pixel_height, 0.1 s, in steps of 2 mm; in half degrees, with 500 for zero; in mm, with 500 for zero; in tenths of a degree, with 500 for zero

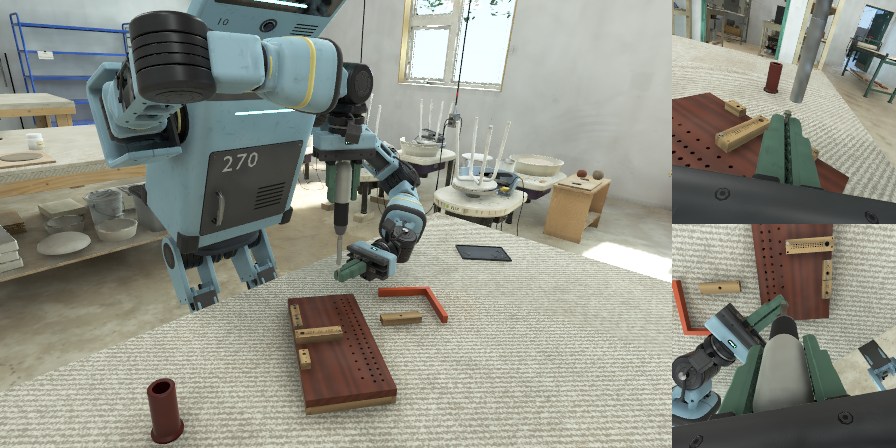R 21 243 772, 0 100 0, -93 0 -36, 35. L 27 424 775, -70 5 -71, -71 -1 70, 2. Base. Camera 1303, 1 37 93, 100 -4 0

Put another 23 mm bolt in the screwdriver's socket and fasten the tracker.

R342196528500500500466 L341274440500500500503
